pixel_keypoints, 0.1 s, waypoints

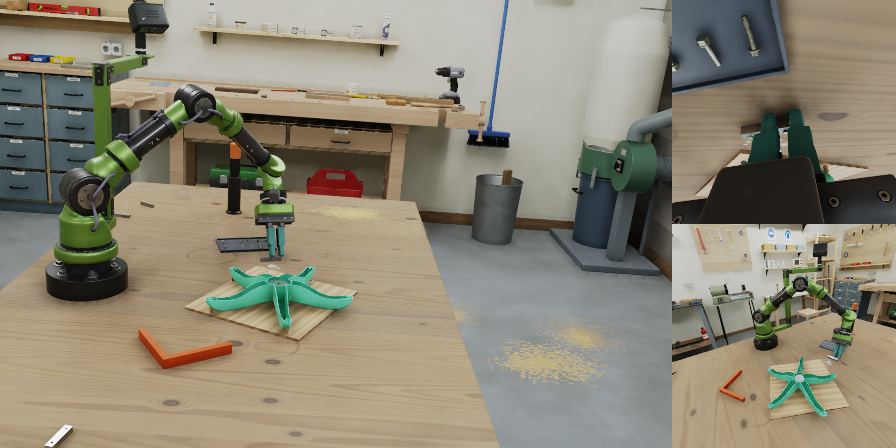R -152 71 1765, 7 99 -15, 95 -3 30, 12. Camera 626, 7 -95 -30

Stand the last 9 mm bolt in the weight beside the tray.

R437469499
